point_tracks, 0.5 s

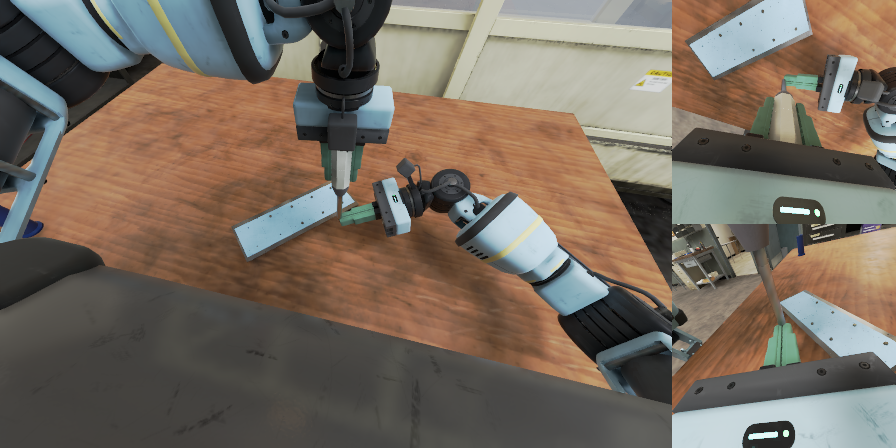R 20 -11 473, -96 25 13, -15 -84 52, 0. L 8 -83 355, -1 53 85, 100 5 -2, 29. Base. Camera 1246, 0 -53 -85
0: (400.9, 202.8, 0.457)
1: (345.0, 221.8, 0.468)
2: (343.4, 213.9, 0.479)
10: (343.2, 93.4, 0.253)
11: (355.3, 171.4, 0.355)
12: (324.7, 169.9, 0.356)
base: (0.000, 0.000, 0.000)

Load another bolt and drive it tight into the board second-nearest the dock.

0: (400.9, 202.8, 0.456)
1: (344.9, 221.7, 0.466)
2: (343.2, 213.8, 0.477)
10: (342.0, 96.2, 0.256)
11: (350.6, 172.5, 0.357)
12: (329.1, 171.6, 0.358)
